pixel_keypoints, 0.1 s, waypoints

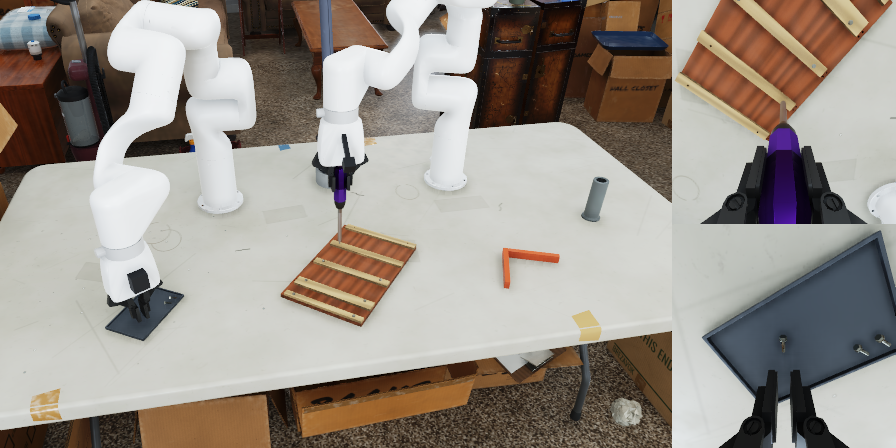R -406 173 1193, 0 83 56, 78 -35 52, 10. L 9 -103 1328, 0 84 54, -98 10 -16, 27. Camera 861, 0 -83 -56

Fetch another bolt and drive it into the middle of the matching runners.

R292554500297628499311619500 L504359499498432501508431498
